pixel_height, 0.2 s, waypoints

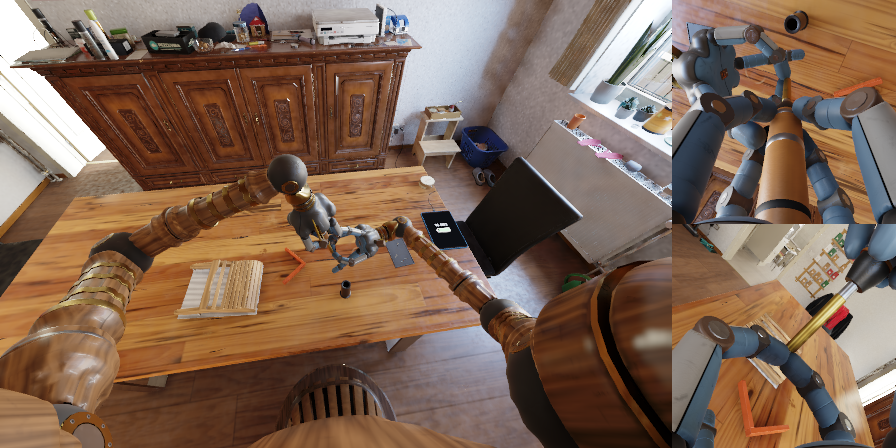R -15 717 427, -92 3 -39, -39 2 92, 0, tips 0 -8 162, 131 0 168, 0 8 162, -131 0 168. L -37 601 421, 23 97 12, -37 20 -91, 23, tips 0 25 178, 22 -1 178, 0 -18 180, -21 -1 178. Base. Camera 991, 0 79 61, 100 0 0

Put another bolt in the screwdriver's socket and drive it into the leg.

R330252278500495500501t500502498i500500500m500497498r500500500 L323234391500500500485t497482489i465500475m500529482r531498479 B500500500
